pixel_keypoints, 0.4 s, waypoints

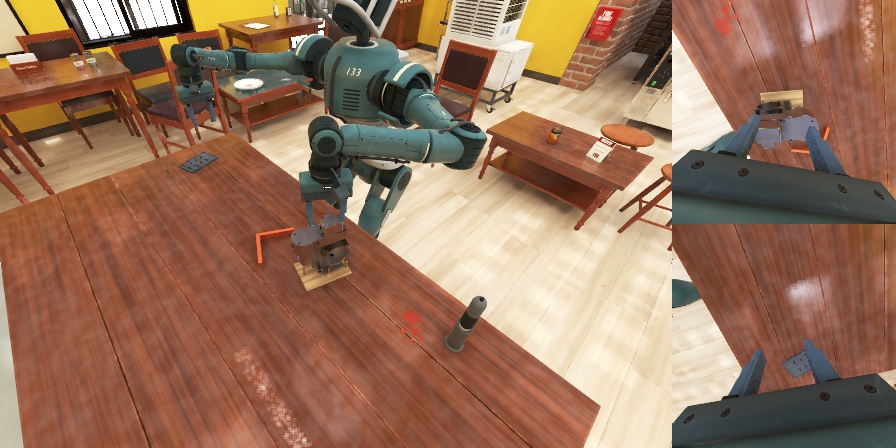R -474 -373 1080, -1 72 69, -80 41 -43, 54. L -23 -16 716, -1 72 70, -99 10 -11, 64. Base. Camera 766, 1 -72 -70

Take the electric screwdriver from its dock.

R357292500 L489426500 B501478500
